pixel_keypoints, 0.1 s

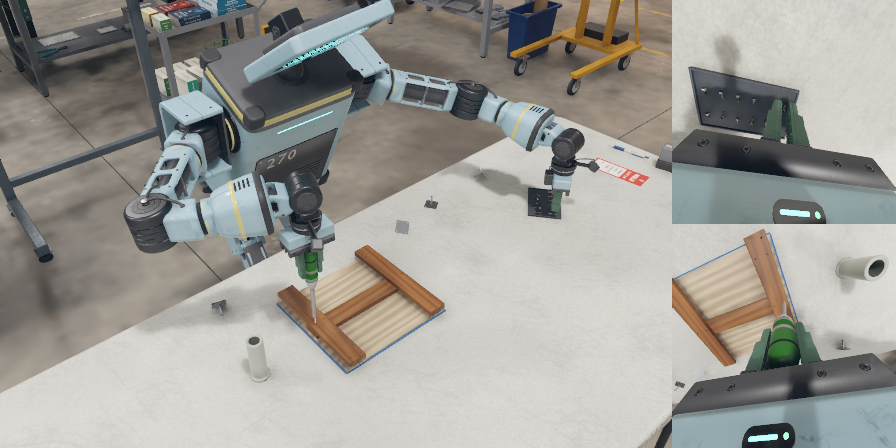R -57 101 1384, 4 80 60, -86 34 -39, 31. L 649 -55 1830, 5 80 60, -25 59 -77, 8. Base. Camera 1122, -4 -80 -60

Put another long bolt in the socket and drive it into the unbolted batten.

R469503504476564500469568509 L724420500717476498717466502
